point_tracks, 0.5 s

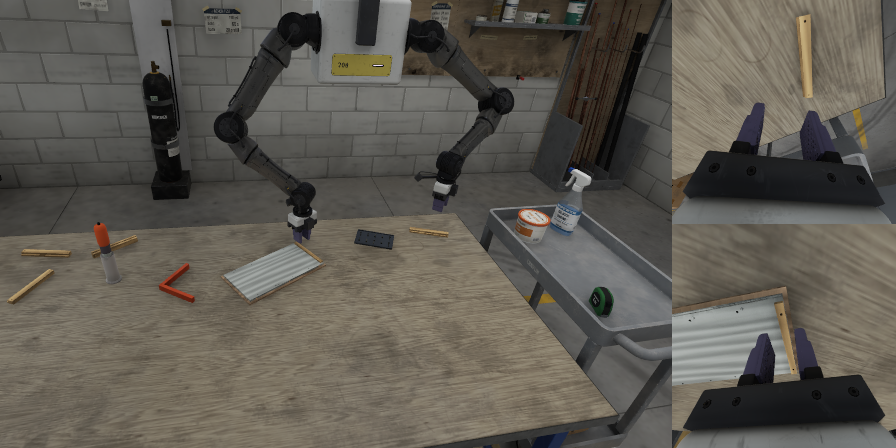R -125 46 1588, -7 84 54, 73 -33 60, 28. L 395 -73 1647, -7 84 54, 50 -44 74, 46. Base. Camera 969, 6 -84 -54
0: (301.8, 207.5, 1.523)
1: (295.7, 237.9, 1.573)
2: (305.9, 233.4, 1.602)
10: (445.6, 175.4, 1.582)
11: (441.8, 200.2, 1.672)
12: (436.3, 207.3, 1.623)
base: (0.000, 0.000, 0.000)

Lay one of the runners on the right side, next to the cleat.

0: (301.7, 207.5, 1.523)
1: (295.7, 237.9, 1.573)
2: (305.8, 233.4, 1.602)
10: (427.4, 190.1, 1.672)
11: (422.2, 212.4, 1.764)
12: (421.6, 220.7, 1.709)
